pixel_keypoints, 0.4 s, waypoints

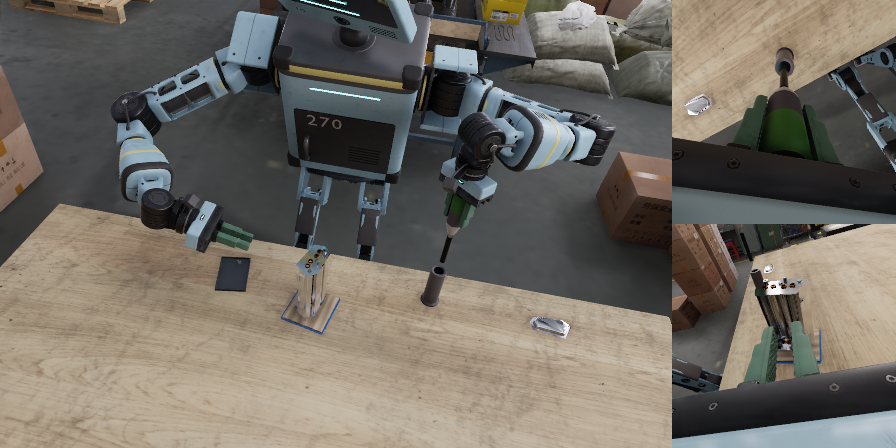R -204 39 1140, 93 35 9, -18 66 -73, 16. L 266 -17 1113, -7 74 67, -59 -58 57, 36. Base. Camera 1007, 8 -74 -67

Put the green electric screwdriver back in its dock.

R359497500 L623464549603514543618532549 B500500500
